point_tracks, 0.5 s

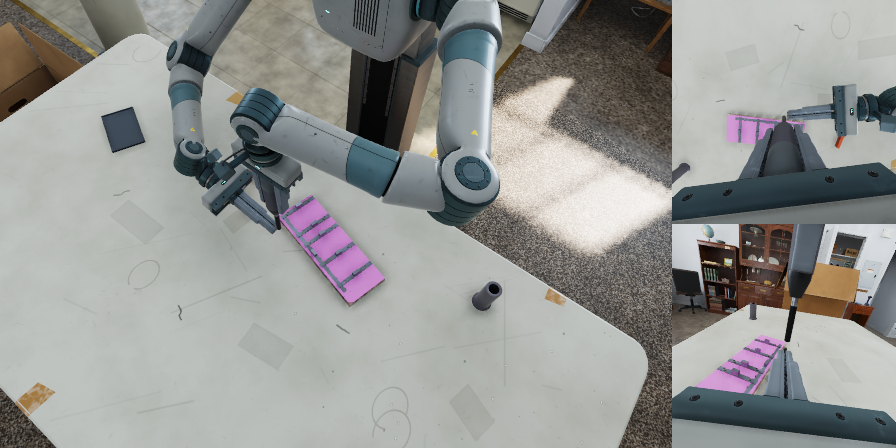R -152 6 1057, 77 64 -3, -60 70 -40, 2. L -129 -48 924, -3 46 89, -80 -54 26, 37. Base. Camera 1056, 3 -47 -88
0: (233.4, 193.5, 1.060)
1: (274.5, 222.4, 1.061)
2: (268.6, 228.7, 1.053)
10: (267.2, 167.0, 0.818)
11: (263.2, 193.0, 0.931)
12: (283.9, 207.4, 0.916)
base: (0.000, 0.000, 0.000)

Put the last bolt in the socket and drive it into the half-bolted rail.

0: (236.3, 195.8, 1.059)
1: (277.1, 225.1, 1.060)
2: (271.7, 231.0, 1.052)
10: (267.2, 166.5, 0.816)
11: (269.7, 197.1, 0.925)
12: (277.1, 202.3, 0.920)
